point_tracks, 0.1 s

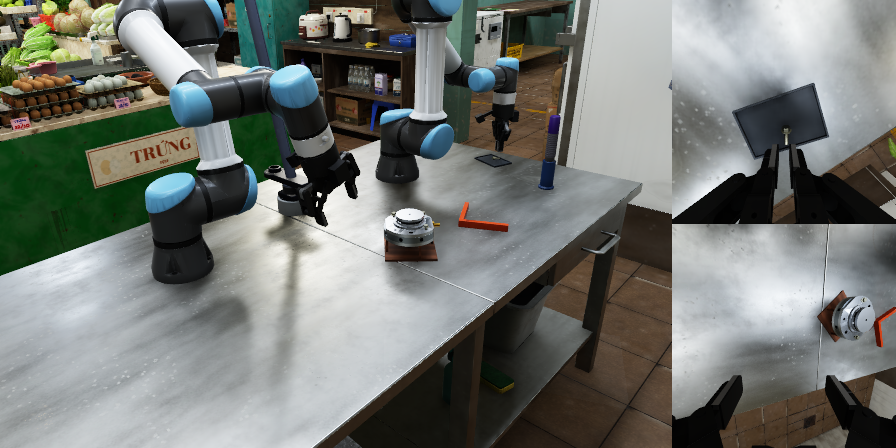R 3 -35 1094, 28 73 63, 66 -62 43, 85. L 590 -288 1950, 3 91 42, -9 -42 90, 12. Camera 673, -4 -90 -43
0: (318.9, 157.8, 1.018)
1: (319.1, 221.7, 1.071)
2: (353.1, 190.2, 1.116)
10: (501.9, 110.0, 1.900)
11: (497.0, 141.8, 1.965)
12: (500.2, 144.3, 1.936)

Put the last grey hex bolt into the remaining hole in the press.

0: (318.9, 157.8, 1.018)
1: (319.0, 221.7, 1.071)
2: (353.1, 190.3, 1.116)
10: (501.7, 112.3, 1.906)
11: (497.2, 143.8, 1.972)
12: (500.4, 146.4, 1.944)
